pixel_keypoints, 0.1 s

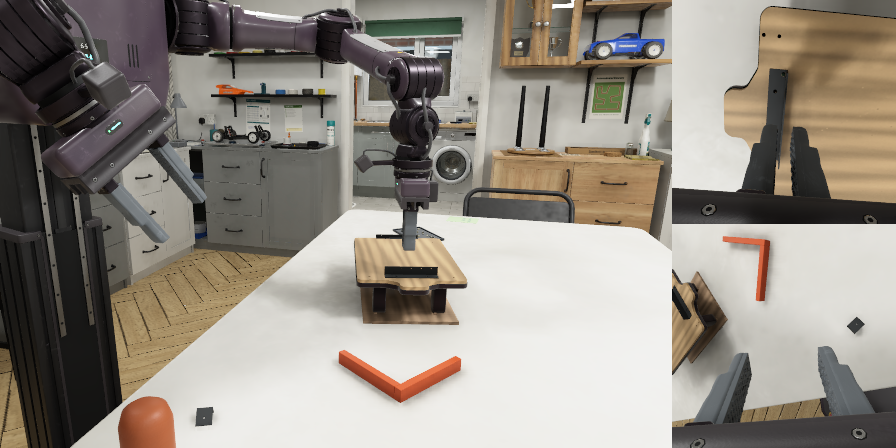R -172 -13 515, 46 71 52, -49 70 -52, 50. L 132 33 875, -1 97 25, 2 -25 97, 10. Base. Camera 395, 1 -97 -25

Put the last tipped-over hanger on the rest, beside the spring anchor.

R281380551370490533322549541 L574428500 B500500500
